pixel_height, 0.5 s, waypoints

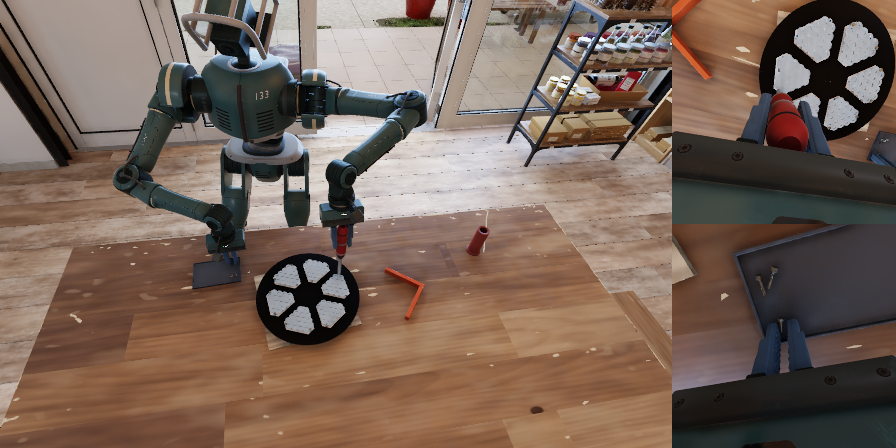R -301 968 680, 0 100 1, -98 0 -22, 10. L 47 779 613, 6 96 -26, -98 0 -21, 30. Base. Camera 983, 3 75 66, 100 -4 0

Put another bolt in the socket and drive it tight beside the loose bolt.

R231259014500500500497 L341242201501500500470 B500500500
